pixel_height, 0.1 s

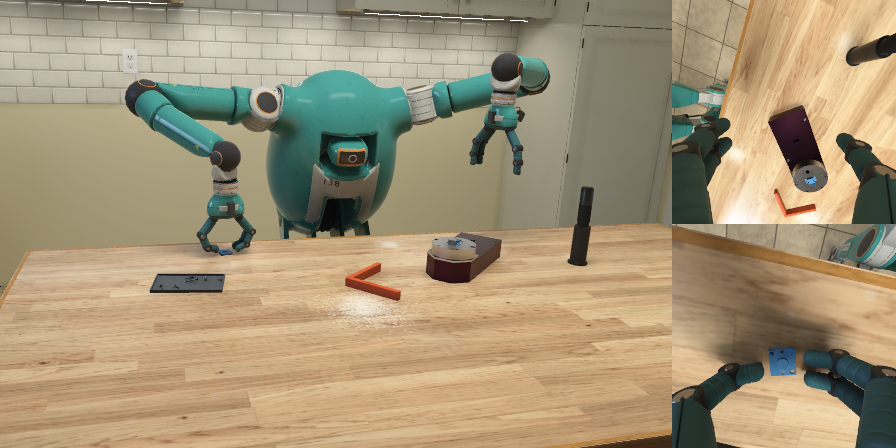R -248 520 1521, 0 100 0, 87 0 49, 37, tips 0 -28 129, 12 27 130, -12 27 130. L 414 298 1629, -1 100 0, 57 1 -82, 116, tips 0 67 145, 12 -66 147, -12 -66 147. Base. Camera 527, 1 28 96, 100 -4 0

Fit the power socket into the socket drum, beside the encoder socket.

R225252003500500500499t500500500i500500500m500500500 L495163229500500500501i500500500m500500500
